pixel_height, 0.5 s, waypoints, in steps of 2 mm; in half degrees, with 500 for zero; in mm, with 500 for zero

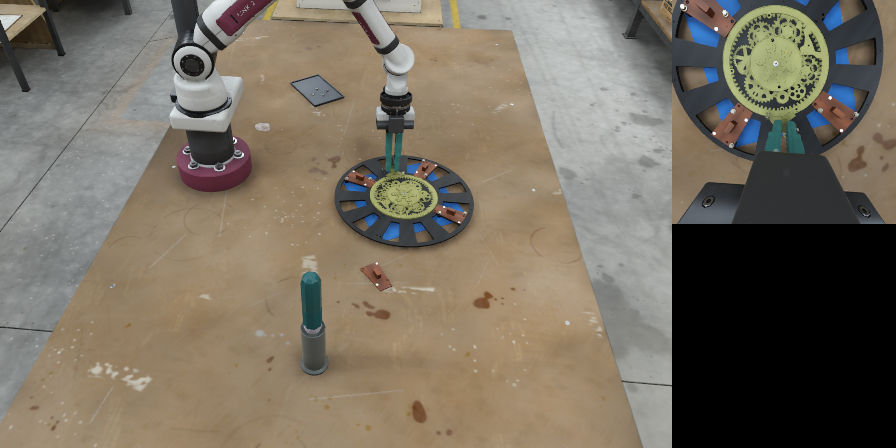R 134 774 1010, 1 98 -18, -100 1 -1, 7. Camera 1563, 0 69 72, 100 0 0

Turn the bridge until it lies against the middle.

R391164394500500500498
